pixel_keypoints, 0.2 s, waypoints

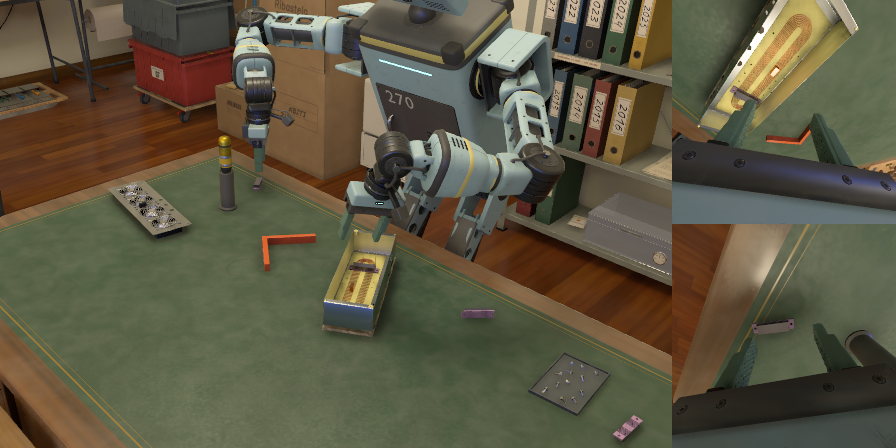R -212 -173 2046, -2 88 47, 0 47 -88, 68. L 50 21 1531, -29 73 61, -93 -7 -36, 66. Base. Camera 918, 2 -88 -48

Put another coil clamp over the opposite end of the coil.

R420343510423393510418412511 L541448500504511500541515500 B500500500
